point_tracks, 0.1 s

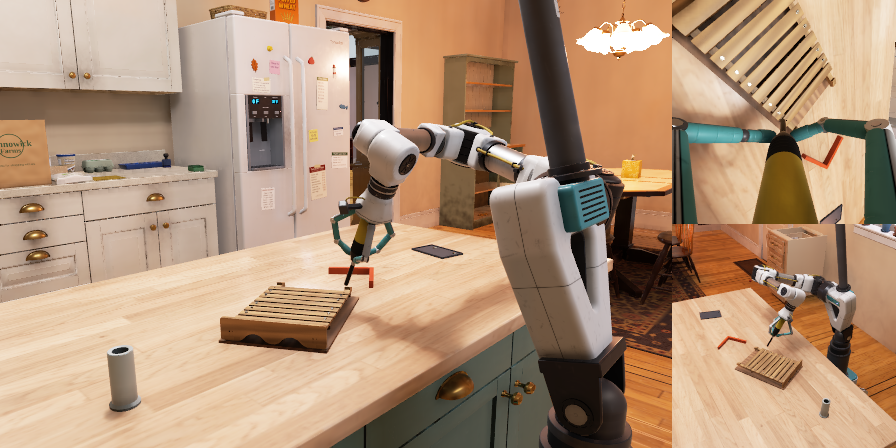R 38 93 1185, -27 79 56, 2 -57 82, 20, tips 0 -17 166, 15 7 166, -14 7 166. Base. Camera 446, -1 -98 -20
0: (367.5, 222.4, 1.118)
1: (351.7, 269.4, 1.168)
2: (351.6, 258.2, 1.201)
3: (0.000, -0.017, 0.166)
4: (0.015, 0.007, 0.166)
5: (-0.014, 0.007, 0.166)
base: (0.000, 0.000, 0.000)

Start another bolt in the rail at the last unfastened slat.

0: (367.6, 216.7, 1.116)
1: (351.8, 262.0, 1.172)
2: (351.7, 255.2, 1.192)
3: (0.000, 0.004, 0.152)
4: (-0.007, -0.002, 0.150)
5: (0.013, -0.010, 0.143)
